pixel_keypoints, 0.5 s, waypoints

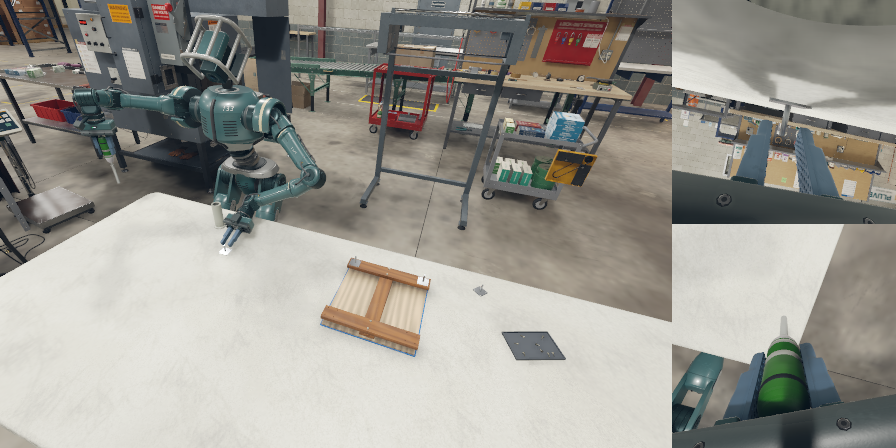R -918 -291 1308, -4 82 57, -98 7 -17, 31. L -428 73 1283, -34 78 -52, 94 23 -26, 23. Base. Camera 1595, 4 -82 -56

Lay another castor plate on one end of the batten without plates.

R261346500275390498269391502 L404478483400520492381510486 B500500500
